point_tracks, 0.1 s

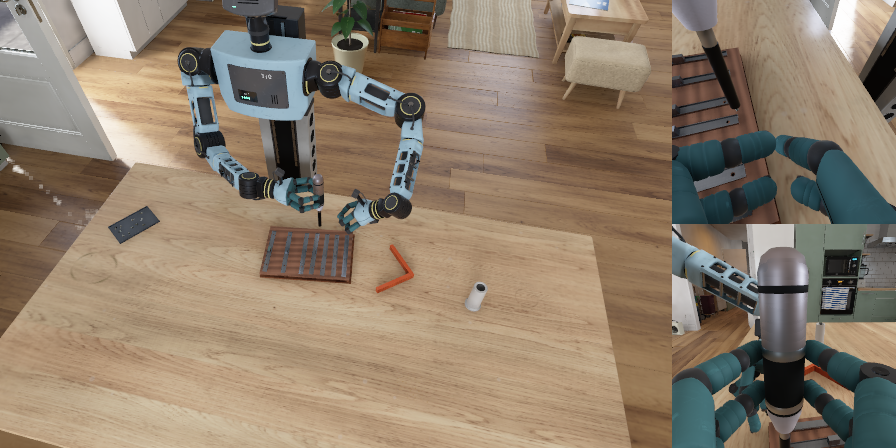R -57 -85 1320, 98 16 -14, -22 75 -62, 26, tips 18 -21 131, 19 21 130, -19 21 130, -19 -21 130. L 17 -26 1432, -75 12 64, 38 -72 58, 0, tips 1 -1 132, 19 -13 105, -19 -13 106, -19 13 106. Base. Camera 1166, -1 -64 -77
0: (279.1, 189.4, 1.337)
1: (318.3, 190.0, 1.334)
2: (314.7, 200.6, 1.306)
3: (0.018, -0.021, 0.131)
4: (0.019, 0.021, 0.130)
5: (-0.019, 0.021, 0.130)
6: (-0.019, -0.021, 0.130)
10: (369.4, 210.0, 1.355)
11: (341.4, 213.1, 1.438)
12: (339.1, 217.3, 1.426)
13: (0.001, -0.001, 0.132)
14: (0.019, -0.013, 0.105)
15: (-0.019, -0.013, 0.106)
16: (-0.019, 0.013, 0.106)
base: (0.000, 0.000, 0.000)

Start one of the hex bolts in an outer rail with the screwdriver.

0: (278.9, 189.3, 1.337)
1: (317.6, 191.6, 1.329)
2: (315.1, 198.8, 1.310)
3: (0.019, -0.001, 0.124)
4: (0.020, -0.009, 0.116)
5: (-0.018, -0.011, 0.114)
6: (-0.018, 0.011, 0.114)
10: (369.2, 209.9, 1.354)
11: (341.2, 213.0, 1.438)
12: (338.9, 217.3, 1.426)
base: (0.003, 0.031, 0.000)
